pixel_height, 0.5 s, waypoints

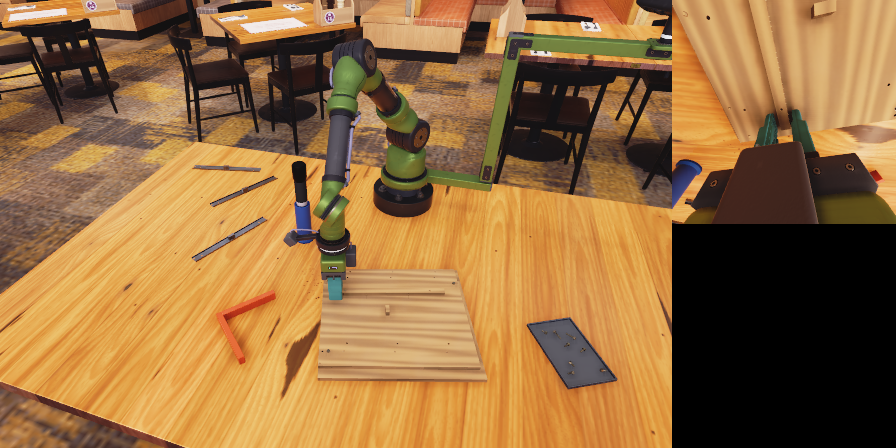R -16 691 675, 2 100 0, -3 0 -100, 24. Camera 720, -1 60 80, 100 2 0

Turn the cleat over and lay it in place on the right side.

R336281049501510501506
